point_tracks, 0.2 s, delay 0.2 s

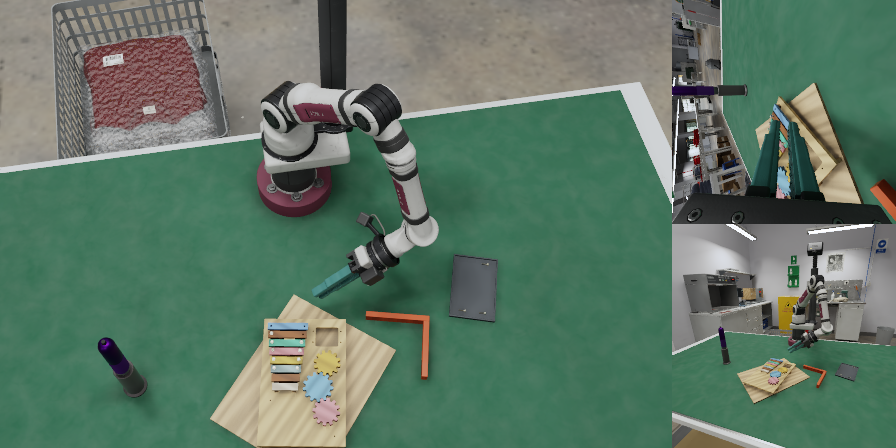R -30 136 1553, -78 52 35, 53 25 81, 9. Camera 1504, -1 -50 -87
0: (367.4, 260.9, 1.511)
1: (316.0, 289.4, 1.541)
2: (324.0, 292.0, 1.565)

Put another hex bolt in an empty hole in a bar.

0: (385.0, 260.6, 1.509)
1: (336.2, 285.6, 1.561)
2: (346.7, 292.3, 1.576)
